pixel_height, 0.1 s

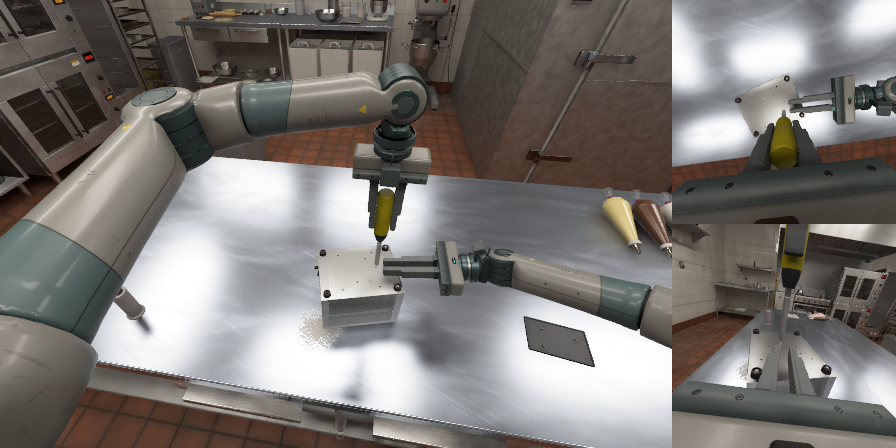R 128 573 444, -97 17 14, 15 0 99, 15. L 96 416 440, 1 100 0, 99 -1 -16, 32. Camera 753, 0 69 72, 100 0 0

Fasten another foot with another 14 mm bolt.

R387266180 L363226337500500500490
